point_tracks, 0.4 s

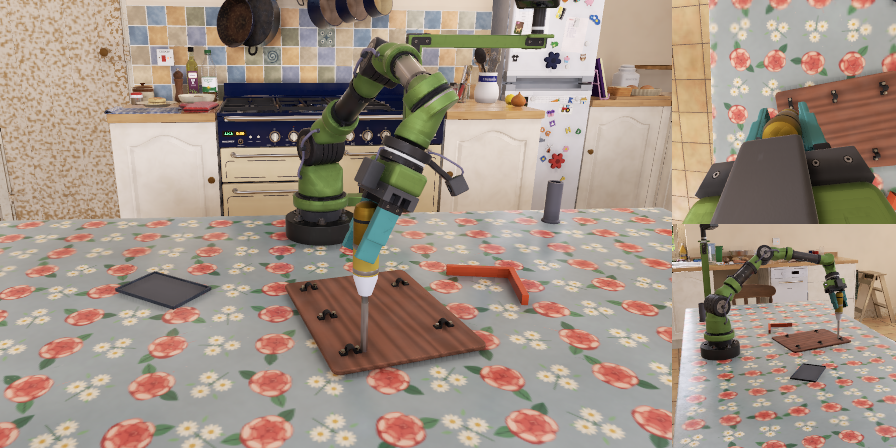R 34 31 749, -42 90 11, -31 -25 92, 41. Camera 433, 1 -95 -31
0: (397.7, 165.9, 0.736)
1: (367.9, 252.6, 0.721)
2: (352.4, 239.6, 0.777)

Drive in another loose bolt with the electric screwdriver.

0: (398.0, 165.3, 0.736)
1: (362.4, 247.4, 0.739)
2: (357.0, 242.8, 0.759)
